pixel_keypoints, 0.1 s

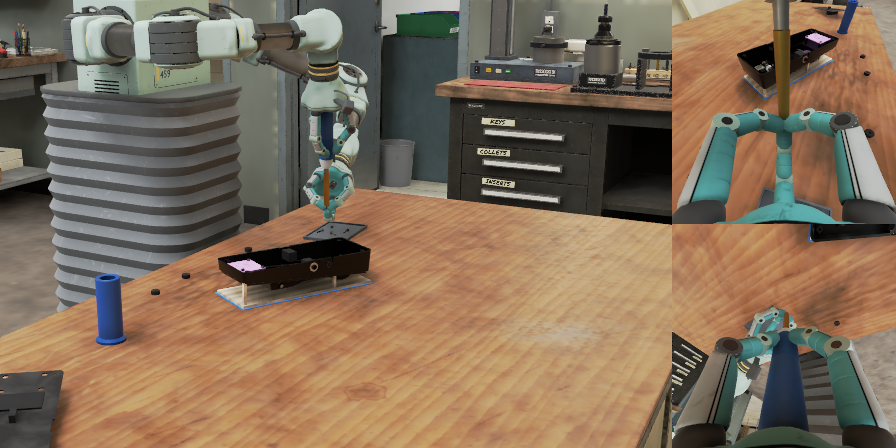R -15 -152 1932, 5 88 47, -100 4 3, 21, tips 0 -14 146, 15 6 146, -22 12 146. L -19 -29 2005, -12 60 -79, -88 -44 -19, 0, tips 0 8 132, 6 -4 132, -6 -3 133. Base. Camera 576, 0 -97 -26

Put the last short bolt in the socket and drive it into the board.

R489300501499384502485386500t499523486i467486475m532484478 L497429500485473500495481500t500497499i496503497m505502497 B500500500
